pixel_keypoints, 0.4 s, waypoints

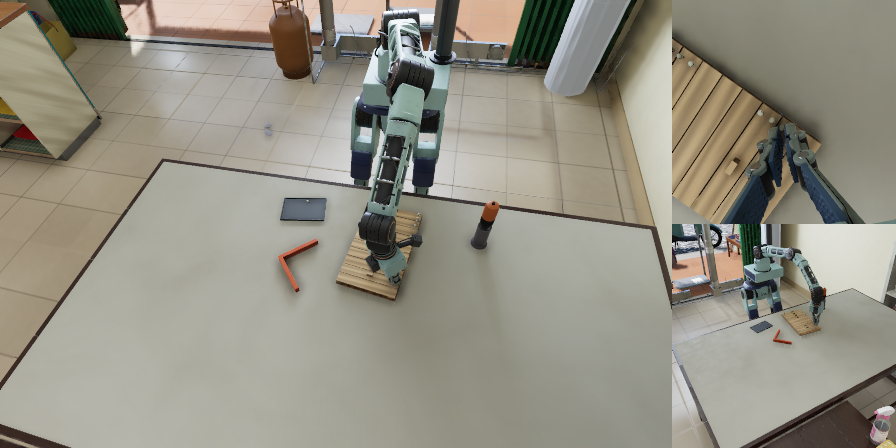R 161 152 1099, 25 51 82, 48 68 -56, 6. Base. Camera 1025, -8 -60 -80

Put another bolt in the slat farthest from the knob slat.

R550550498555575496558582500 B500500500
